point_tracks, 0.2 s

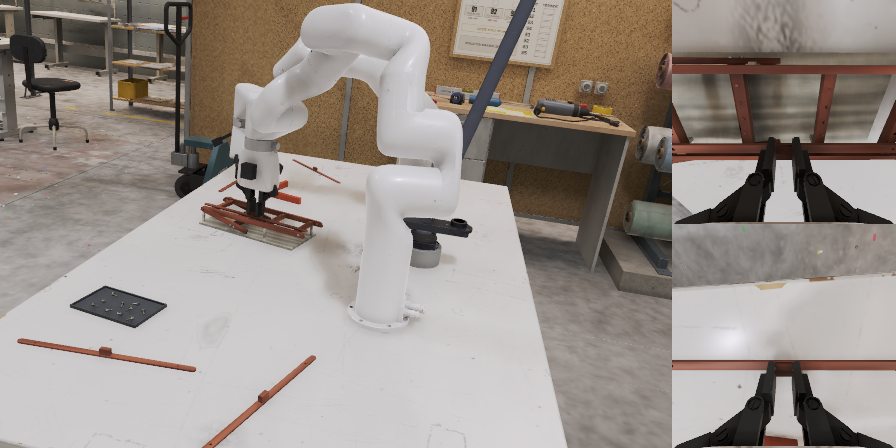R -309 -174 2003, -12 93 35, 26 -31 92, 17. L -204 -47 1557, -10 94 33, 90 23 -37, 17. Camera 593, 10 -93 -35
0: (243.2, 134.2, 1.962)
1: (238.5, 171.4, 1.986)
2: (243.1, 168.8, 2.020)
10: (257.8, 159.0, 1.517)
11: (261.2, 206.3, 1.550)
12: (248.9, 203.1, 1.564)

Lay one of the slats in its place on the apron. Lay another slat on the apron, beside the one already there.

0: (243.2, 134.1, 1.962)
1: (239.0, 171.1, 1.989)
2: (242.6, 169.0, 2.017)
10: (257.8, 159.7, 1.518)
11: (259.8, 206.7, 1.553)
12: (250.2, 204.2, 1.563)
